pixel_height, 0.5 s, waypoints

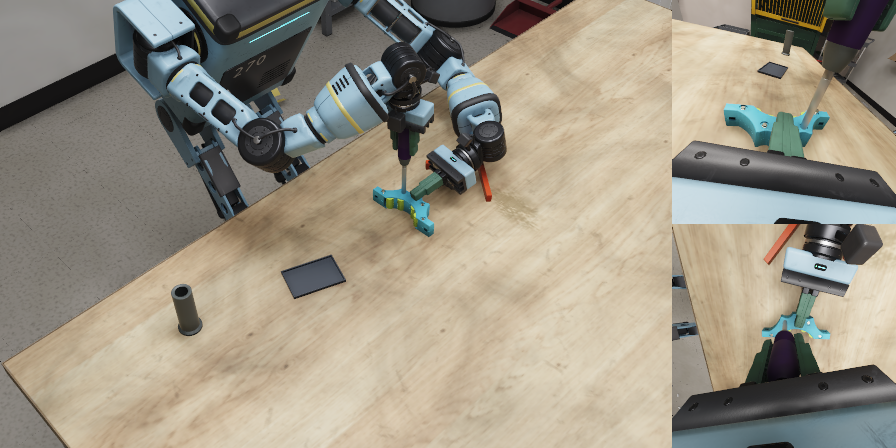R 105 1086 1324, 4 100 7, 85 0 -52, 29. L 132 1205 1304, -81 24 -53, -54 1 84, 0. Base. Camera 1251, -3 70 71, 100 4 0

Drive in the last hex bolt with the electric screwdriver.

R405143172501500500471 L416197032503500497501 B500500500
